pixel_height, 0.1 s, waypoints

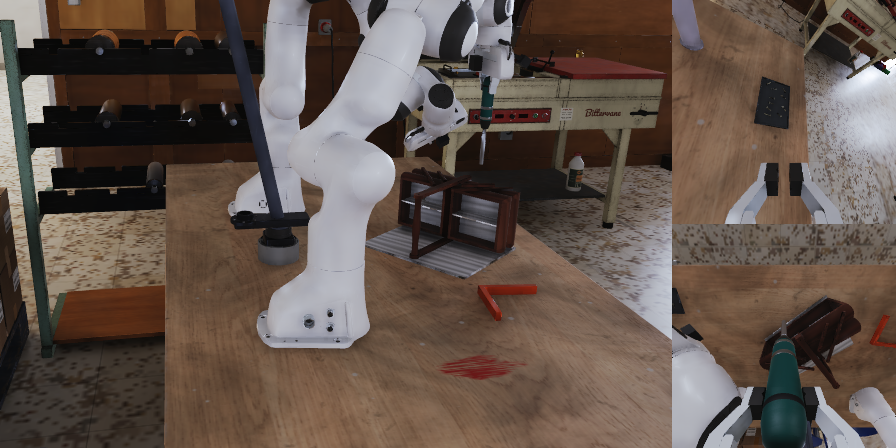R 402 282 1831, 1 100 0, 22 0 -98, 31. L 315 486 2116, 8 60 80, 87 -43 24, 9. Camera 674, 1 34 94, 100 -3 0

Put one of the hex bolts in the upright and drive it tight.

R487086393500501500470 L432142168482474495501
